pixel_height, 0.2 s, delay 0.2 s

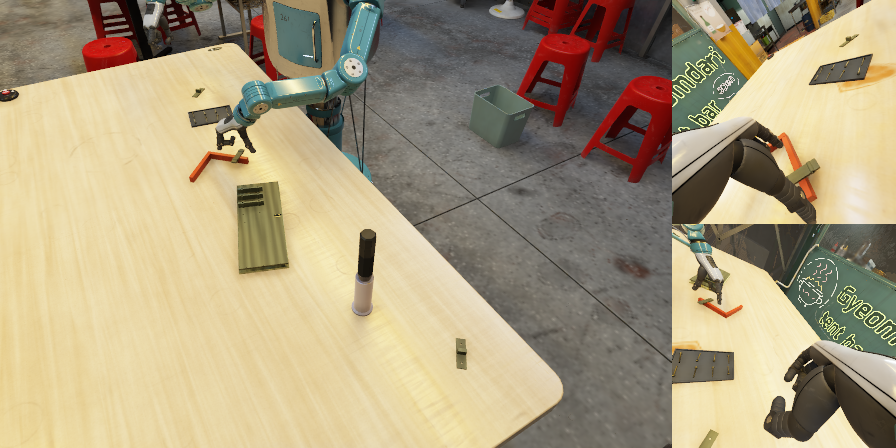R -576 640 1480, 17 98 -6, -35 0 -94, 15, tips 17 26 106, 17 68 107, 6 44 74. L -297 780 1102, 4 99 10, 99 -2 -17, 61, tips 15 4 125, 15 -99 125, 7 -44 74. Base. Camera 833, 0 71 71, 100 -1 0

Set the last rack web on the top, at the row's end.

R164047193t500500500i500500500m500500499 L235146056485470491441t501460500i502540501m500500495 B500500500
